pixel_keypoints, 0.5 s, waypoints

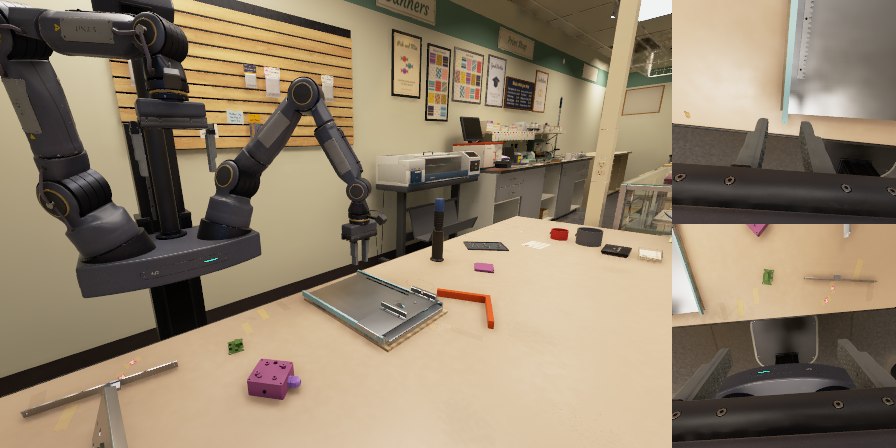R -303 -109 585, 3 97 24, -79 17 -58, 110. L 77 113 962, 3 97 24, -78 18 -60, 32. Base. Camera 1163, -4 -97 -24

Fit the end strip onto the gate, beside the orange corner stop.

R335317500 L522476487517534488529529488 B500500500
